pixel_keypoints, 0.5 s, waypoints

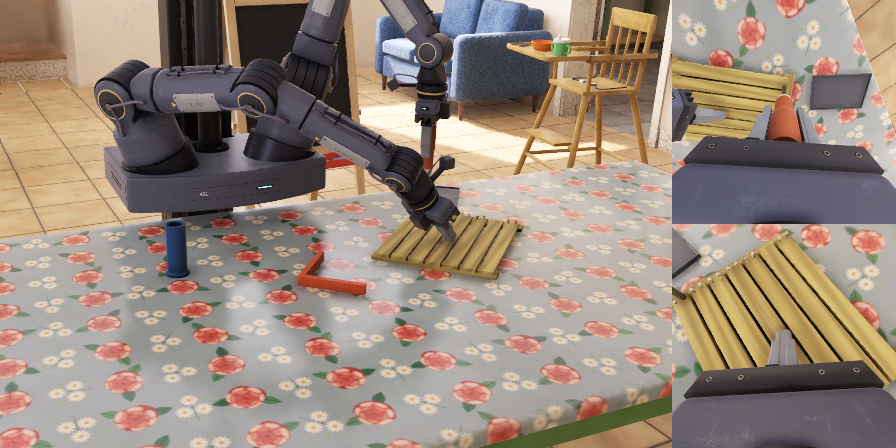R 239 22 1796, 49 58 65, 63 29 -73, 0. L 208 -168 1923, -2 93 36, 31 -33 89, 34. Base. Camera 1446, 2 -93 -36

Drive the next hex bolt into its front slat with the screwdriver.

R587467501607515501614519501 L592312501591388493589392509 B500500500
